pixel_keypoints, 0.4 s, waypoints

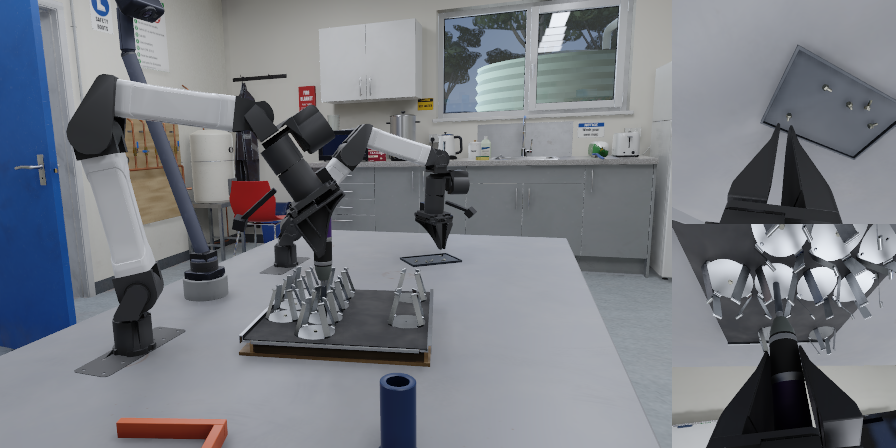R -33 44 881, 56 81 19, -11 -15 98, 33. L 308 62 1448, -1 97 25, -87 12 -48, 10. Camera 344, -3 -99 -16

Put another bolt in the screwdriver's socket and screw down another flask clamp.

R441454500482540506479533495
